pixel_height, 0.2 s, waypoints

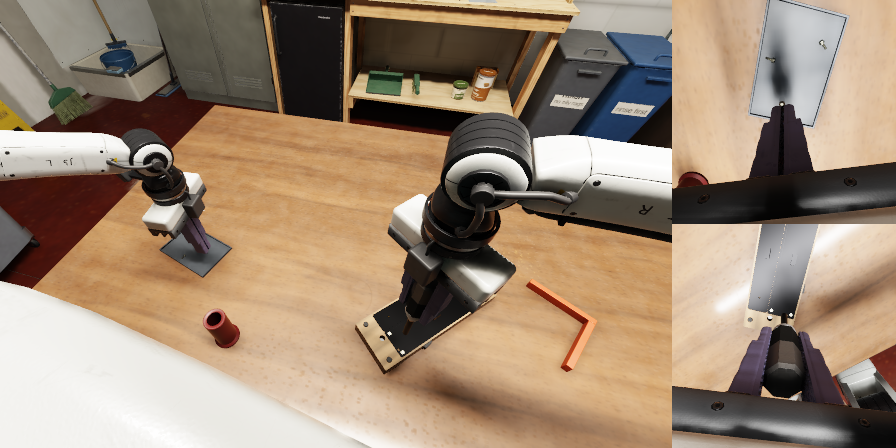R 120 409 189, 0 100 -1, 58 -1 -81, 30. L -303 549 394, 0 100 1, 16 -1 99, 2. Base. Head 23 50. Camera 602, 0 77 64, 100 0 0

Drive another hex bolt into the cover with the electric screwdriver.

R410273208501505500490 L208244065501535505498 E500500
